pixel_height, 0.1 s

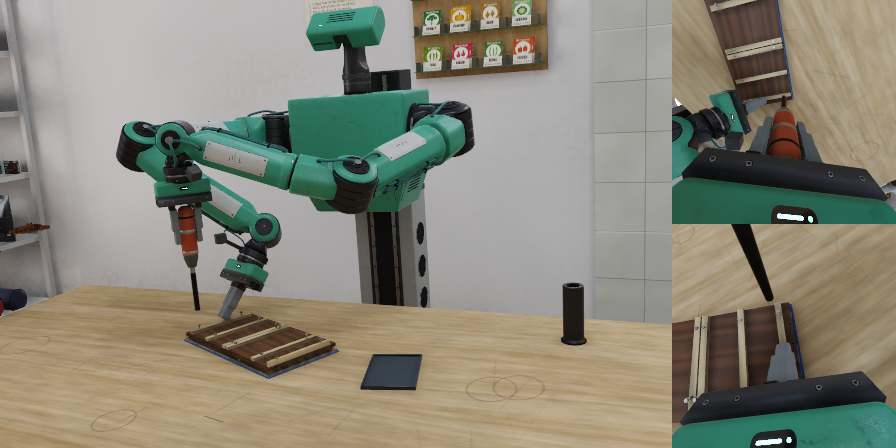R -285 487 1535, -47 79 -39, -65 -1 76, 0. L -334 297 1484, 0 100 1, -94 1 -33, 34. Base. Camera 528, -1 19 98, 100 8 0

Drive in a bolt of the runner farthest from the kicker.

R224313038500500500500 L188238225500500500466 B500500500
